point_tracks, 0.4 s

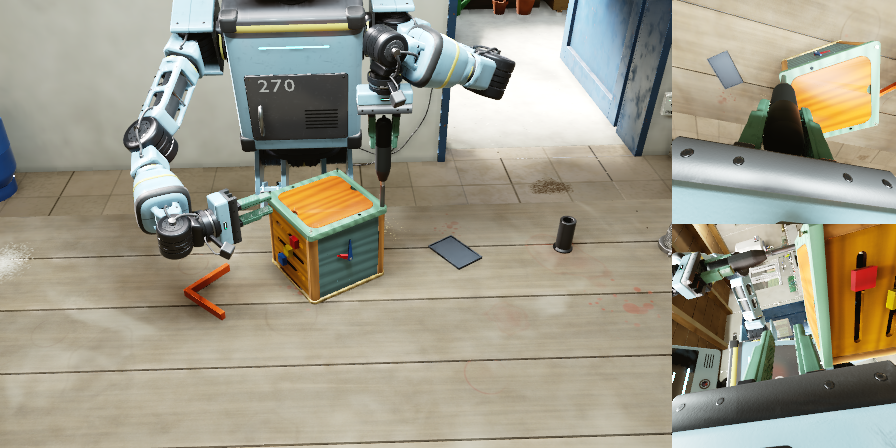R -152 -43 1481, 84 -33 43, 3 82 58, 24. L 100 -175 1454, 2 82 56, -100 3 0, 35. Base. Camera 1049, -2 -82 -57
0: (213.4, 221.4, 1.429)
1: (263.5, 194.5, 1.468)
2: (265.3, 211.4, 1.494)
10: (383.5, 87.3, 1.386)
11: (369.6, 140.8, 1.454)
12: (395.4, 140.1, 1.454)
base: (0.000, 0.000, 0.000)

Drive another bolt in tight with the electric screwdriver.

0: (213.4, 221.2, 1.429)
1: (263.5, 194.2, 1.468)
2: (265.2, 211.2, 1.494)
10: (370.4, 81.4, 1.359)
11: (359.3, 136.2, 1.427)
12: (380.6, 135.6, 1.427)
